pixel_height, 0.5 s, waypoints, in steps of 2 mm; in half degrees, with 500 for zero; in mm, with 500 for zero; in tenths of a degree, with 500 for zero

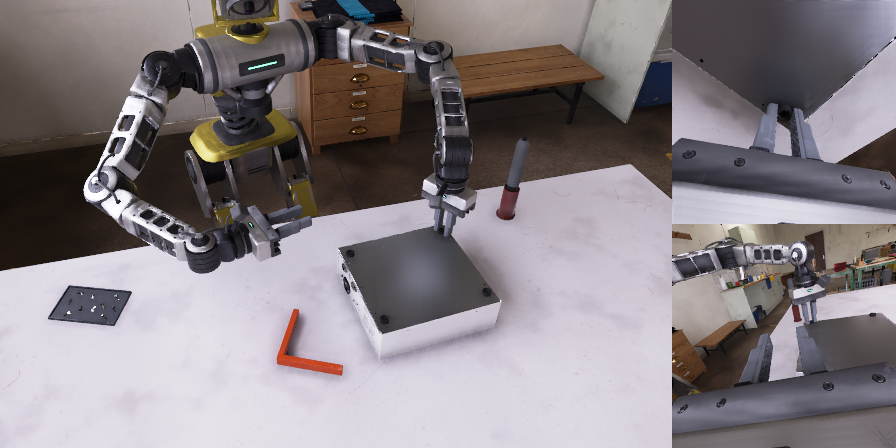R -70 737 886, 86 -1 51, 51 0 -86, 30. L 247 854 988, 0 100 1, -72 -1 69, 17. Base. Camera 1710, 0 65 76, 100 0 0

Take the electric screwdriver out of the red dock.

R300216487500500500500 L443226430500500500513 B500500500
